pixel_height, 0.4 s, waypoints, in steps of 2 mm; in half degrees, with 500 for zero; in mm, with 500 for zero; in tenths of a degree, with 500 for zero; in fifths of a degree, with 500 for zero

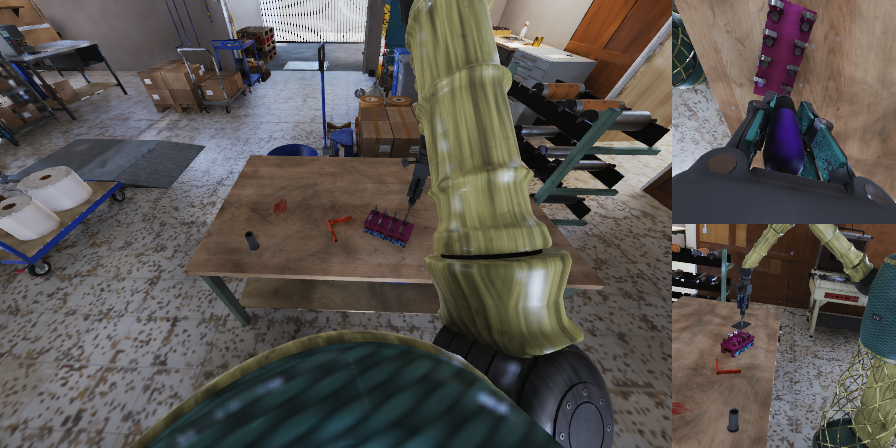R 328 585 731, 0 100 0, 47 0 88, 29. Base. Head -27 47. Camera 1618, 0 73 68, 100 0 0

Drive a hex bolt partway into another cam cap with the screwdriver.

R413191515500499500485 B500500500
